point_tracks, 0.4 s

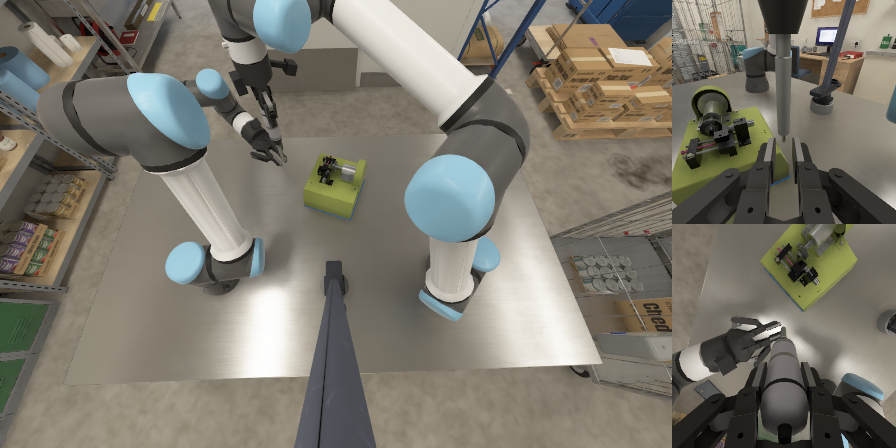R -178 -290 596, 1 40 92, 46 81 -35, 34. L -199 -230 785, 71 70 -4, -68 68 -28, 17. Camera 840, 0 -39 -92
0: (252.8, 67.3, 0.486)
1: (264.6, 107.5, 0.606)
2: (271.9, 120.5, 0.587)
10: (254.2, 133.8, 0.789)
11: (274.1, 160.5, 0.779)
12: (282.0, 154.2, 0.790)

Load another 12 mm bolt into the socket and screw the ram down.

0: (277.4, 66.3, 0.476)
1: (285.0, 108.5, 0.594)
2: (292.1, 119.1, 0.579)
